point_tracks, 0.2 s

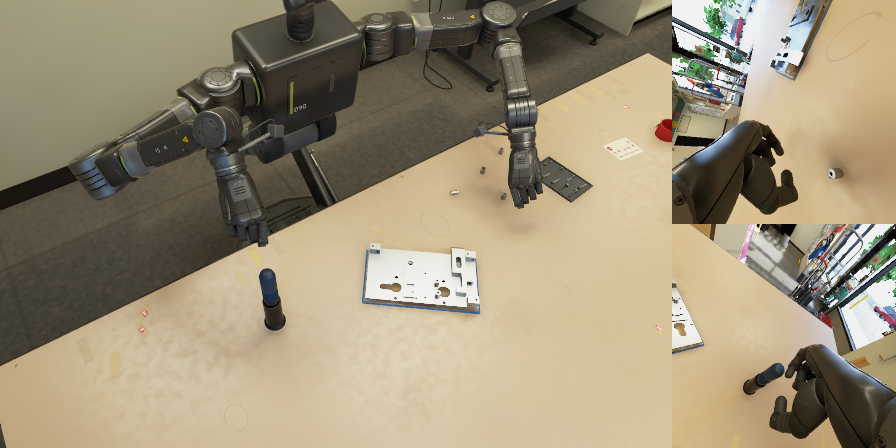R -156 21 1051, 0 64 76, 39 70 -60, 16, tips 17 25 106, 17 69 108, 6 43 74, -10 40 66, -21 39 60. L 478 -61 1363, 39 68 63, 30 -73 61, 12, tips 17 -28 106, 17 -66 108, 6 -43 74, -10 -40 66, -21 -39 60. Base. Camera 1057, 0 -64 -77
0: (247.6, 191.4, 0.960)
1: (252.8, 227.0, 1.062)
2: (258.3, 240.1, 1.041)
3: (0.017, 0.025, 0.106)
4: (0.017, 0.069, 0.108)
5: (0.006, 0.043, 0.074)
6: (-0.010, 0.040, 0.066)
7: (-0.021, 0.039, 0.060)
10: (514.1, 164.0, 1.288)
11: (522.9, 194.7, 1.373)
12: (521.8, 203.6, 1.353)
13: (0.017, -0.028, 0.106)
14: (0.017, -0.066, 0.108)
15: (0.006, -0.043, 0.074)
16: (-0.010, -0.040, 0.066)
17: (-0.021, -0.039, 0.060)
base: (0.000, 0.000, 0.000)

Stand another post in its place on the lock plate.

0: (247.7, 191.6, 0.960)
1: (252.9, 227.1, 1.062)
2: (258.4, 240.2, 1.041)
4: (0.017, 0.070, 0.108)
6: (-0.010, 0.040, 0.065)
7: (-0.021, 0.039, 0.059)
10: (515.5, 155.1, 1.292)
11: (516.8, 187.0, 1.383)
12: (514.8, 195.4, 1.365)
13: (0.017, -0.028, 0.107)
16: (-0.010, -0.041, 0.066)
